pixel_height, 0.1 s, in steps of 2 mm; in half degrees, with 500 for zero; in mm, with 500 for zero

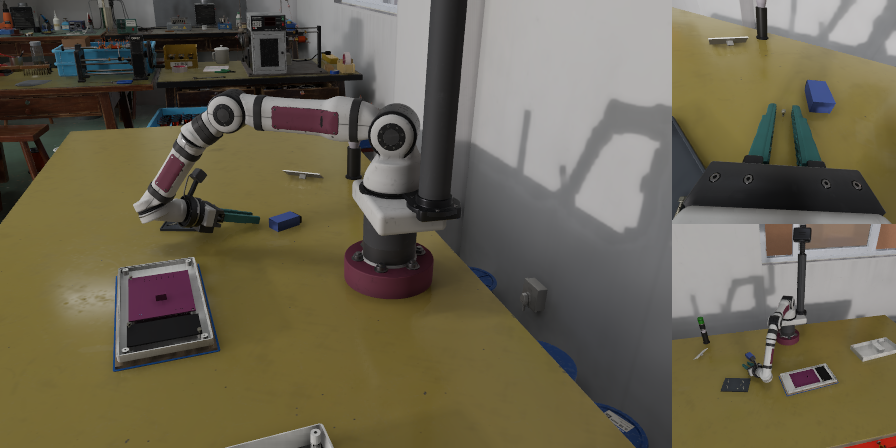R -199 527 1216, 73 34 59, 63 -1 -77, 22. Camera 1303, 0 41 91, 100 0 0

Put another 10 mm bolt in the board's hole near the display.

R249216389492500511500
